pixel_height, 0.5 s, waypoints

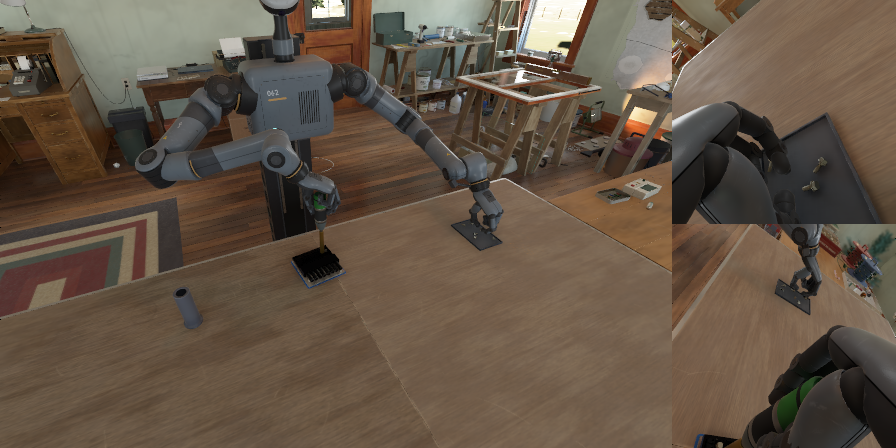R -47 538 786, 2 100 1, 99 -2 15, 26, tips 17 18 123, 25 59 125, 6 62 124, -14 42 56. L 485 698 886, -1 100 -1, -53 0 85, 5, tips 17 -31 107, 25 -61 109, 6 -44 75, -13 -40 67. Base. Camera 722, -1 60 80, 100 2 0

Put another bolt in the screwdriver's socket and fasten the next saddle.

R321209180500500500485t503530492i500490497m500482491r500500500 L480228023500500500499t500500500i500500500m500500499r500500500 B500500500
